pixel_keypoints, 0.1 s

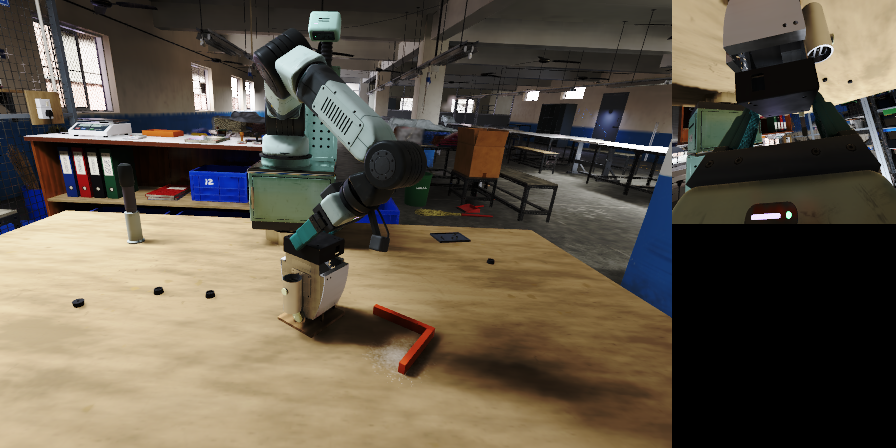R -43 22 653, -60 50 63, -61 23 -76, 75. Camera 413, 4 -95 -32

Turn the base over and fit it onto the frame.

R516465500491507495462524504
